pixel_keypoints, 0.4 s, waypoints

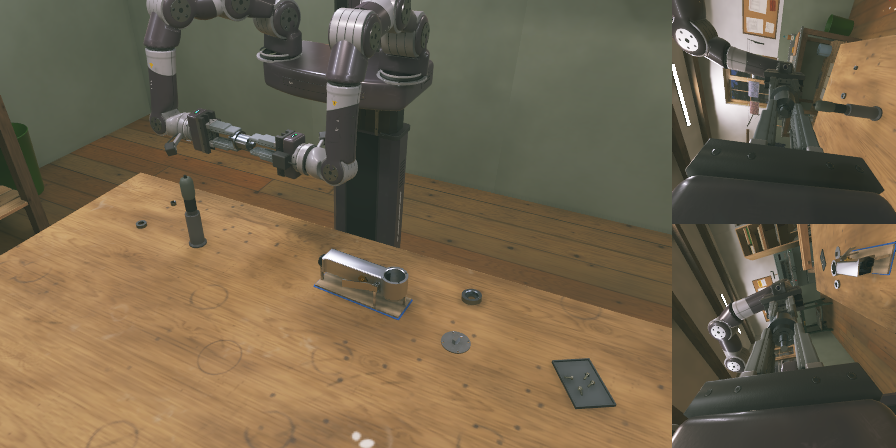R -238 -202 1278, 87 27 -41, 4 80 60, 30. L -183 -184 1249, -85 -29 44, 0 84 54, 22. Base. Camera 861, -1 -83 -56

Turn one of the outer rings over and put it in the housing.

R361357500399366507400377493 L462398501420386496420374506 B500500500
